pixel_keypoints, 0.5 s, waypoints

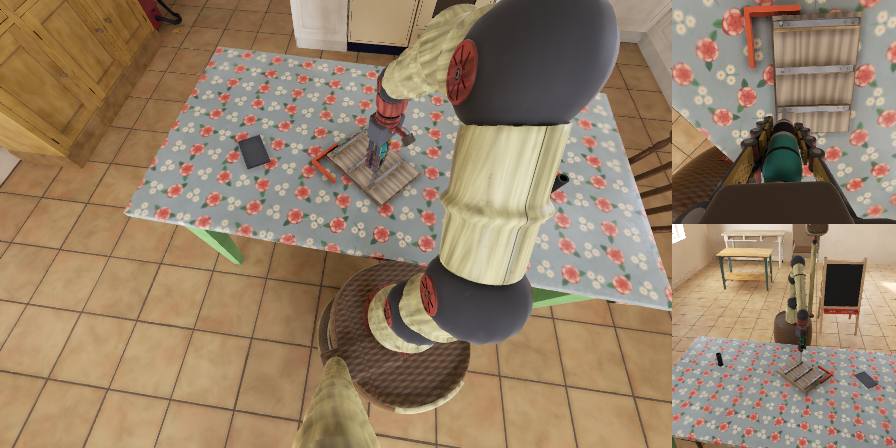R 133 -202 837, -1 41 91, 74 -61 28, 34. Base. Camera 1623, 0 -40 -91

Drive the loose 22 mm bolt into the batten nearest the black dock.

R546367505537410510542404499 B500500500
